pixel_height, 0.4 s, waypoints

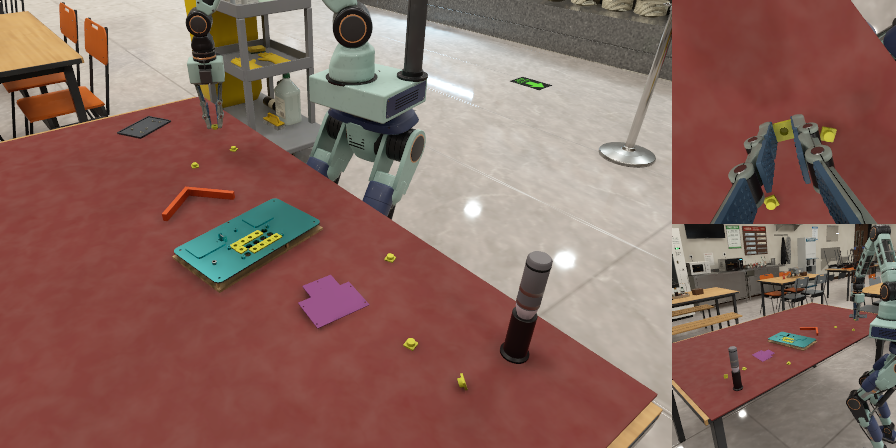R -367 593 1428, 0 100 0, 99 0 15, 18. Base. Camera 671, 0 56 83, 100 1 0

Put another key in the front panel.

R225138080500480499494
